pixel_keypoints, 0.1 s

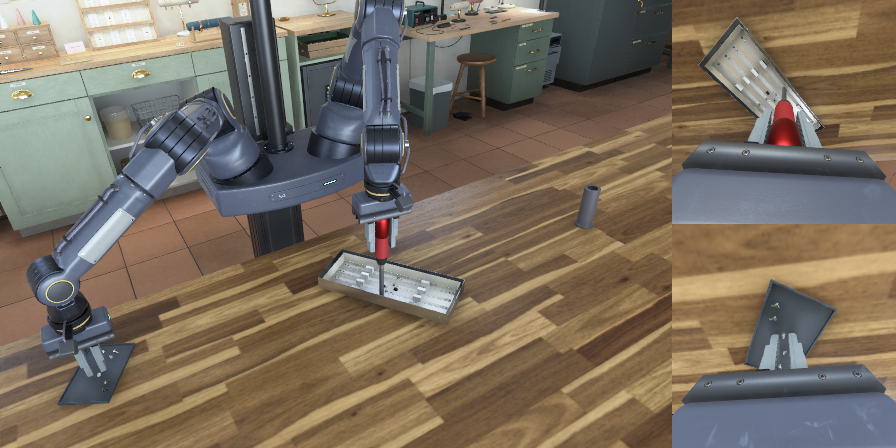R -469 277 952, 3 82 57, -88 29 -37, 13. L 95 40 1024, 4 83 55, -95 21 -24, 35. Base. Camera 742, -6 -85 -53

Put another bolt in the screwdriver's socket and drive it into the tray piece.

R238640505267700504252709506 L544453500534531501554523499 B500500500
